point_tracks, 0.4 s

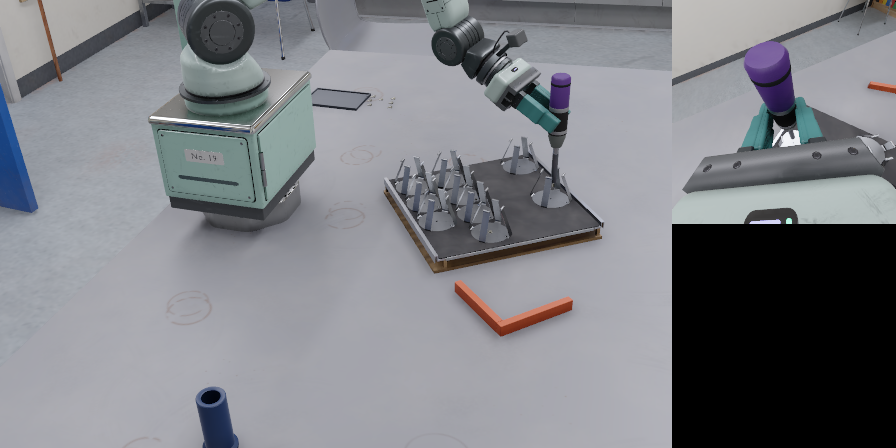R 380 -183 1428, 73 65 -21, -60 46 -65, 33. Camera 812, -7 -85 -52
0: (501.2, 74.9, 1.453)
1: (561.0, 111.8, 1.445)
2: (548.0, 123.2, 1.410)

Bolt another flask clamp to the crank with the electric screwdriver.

0: (499.2, 84.8, 1.467)
1: (554.6, 124.9, 1.448)
2: (549.7, 129.2, 1.435)
